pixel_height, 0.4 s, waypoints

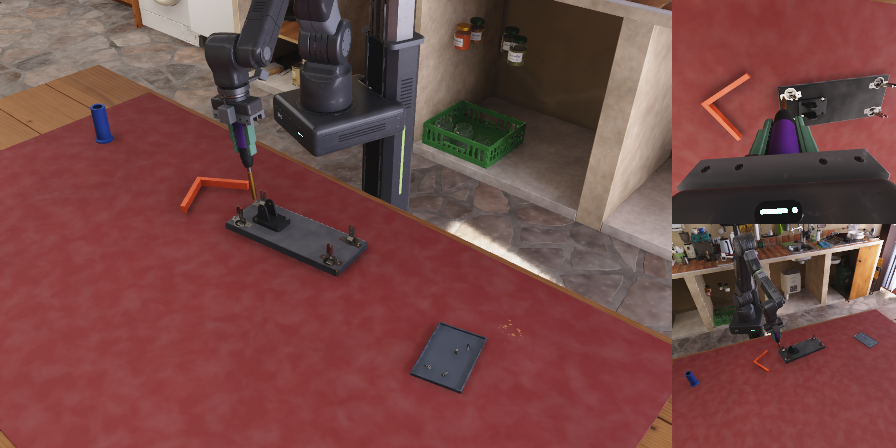R -207 806 1410, 10 99 -8, 82 -13 -56, 30. Base. Camera 971, 0 59 81, 100 0 0

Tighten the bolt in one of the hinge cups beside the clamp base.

R243149156498500496470 B500500500
